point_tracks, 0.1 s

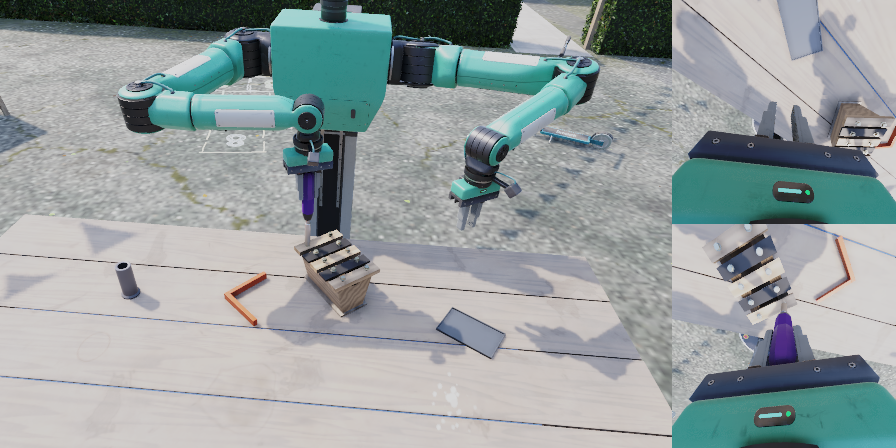R -70 -76 1143, -4 81 59, -94 17 -31, 28. L 318 -3 1123, -4 80 60, -90 23 -37, 22. Base. Camera 1659, 4 -81 -59
0: (307.1, 148.6, 1.072)
1: (315.9, 190.8, 1.150)
2: (297.5, 193.7, 1.135)
10: (476.6, 179.8, 1.051)
11: (458.6, 224.0, 1.115)
12: (472.4, 220.0, 1.130)
base: (0.000, 0.000, 0.000)

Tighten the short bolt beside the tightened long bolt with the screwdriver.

0: (307.5, 144.4, 1.066)
1: (311.6, 188.3, 1.138)
2: (303.7, 189.6, 1.132)
10: (476.6, 179.5, 1.051)
11: (458.5, 223.8, 1.115)
12: (472.4, 219.8, 1.131)
